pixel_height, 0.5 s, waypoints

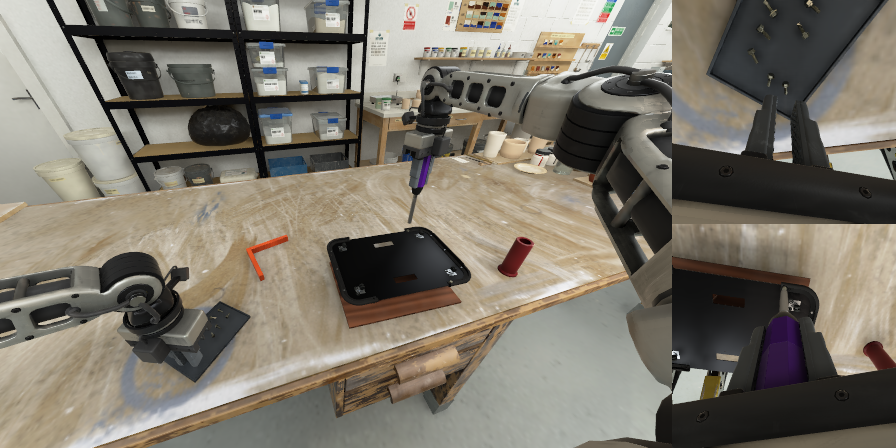R 209 245 538, 0 100 0, 82 1 58, 29. L -271 446 206, -1 100 0, 100 1 -9, 15. Base. Head -20 35. Camera 485, 0 57 82, 100 0 0

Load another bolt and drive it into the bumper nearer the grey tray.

R419175252499500501472 L188356040500500500499 B500500500 E500500
